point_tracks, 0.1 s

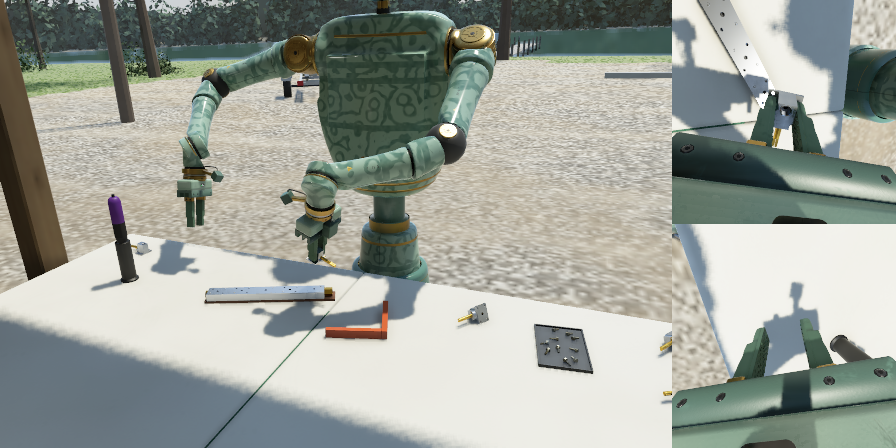R -399 -5 1458, -2 99 12, -27 11 -96, 38. L -46 68 1236, -7 77 63, 63 -45 63, 19. Base. Camera 618, -4 -93 -35
0: (194.0, 178.9, 1.444)
1: (199.9, 220.2, 1.486)
2: (189.0, 222.3, 1.430)
10: (318.4, 212.1, 1.161)
11: (321.0, 247.4, 1.249)
12: (310.3, 255.4, 1.224)
base: (0.000, 0.000, 0.000)

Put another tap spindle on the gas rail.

0: (180.8, 182.0, 1.455)
1: (186.2, 221.5, 1.507)
2: (173.9, 225.0, 1.454)
10: (316.4, 213.5, 1.166)
11: (317.8, 252.4, 1.243)
12: (311.5, 255.7, 1.232)
